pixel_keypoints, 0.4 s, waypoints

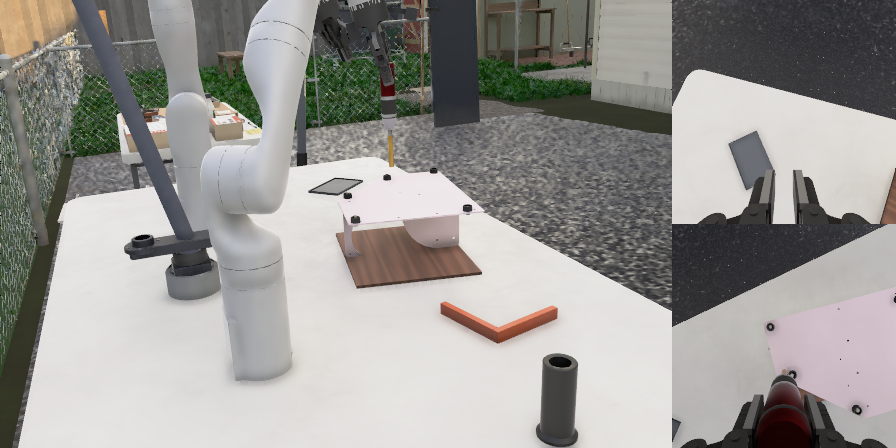R 106 -318 1401, 30 91 28, -13 33 -93, 32. L 19 -439 1697, 41 76 50, 56 23 -80, 14. Camera 510, -6 -95 -32

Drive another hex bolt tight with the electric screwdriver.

R528191500545274497544277503 L487176500
